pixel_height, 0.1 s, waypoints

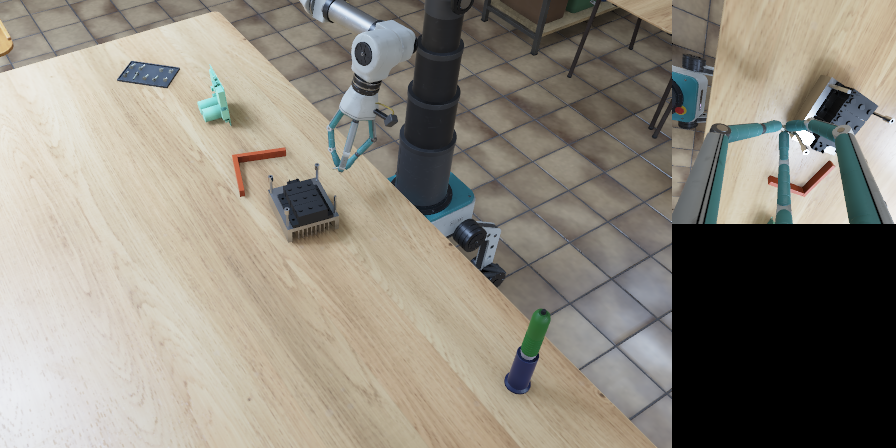R 27 1053 1202, -21 97 -8, -91 -23 -35, 6, tips 0 -10 198, 8 5 198, -8 4 198. Base. Camera 1141, 1 72 69, 100 -1 0

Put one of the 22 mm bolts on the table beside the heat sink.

R342173064500499500494t500503499i498497499m501498500 B500500500
